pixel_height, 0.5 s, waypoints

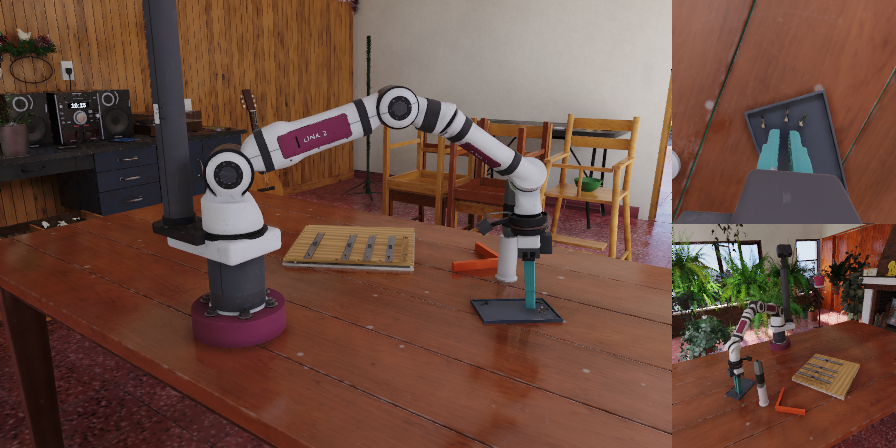R 372 438 969, 10 99 -3, -34 0 -94, 10. Camera 457, 0 28 96, 100 1 0

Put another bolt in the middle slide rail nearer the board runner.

R537301016500500500500
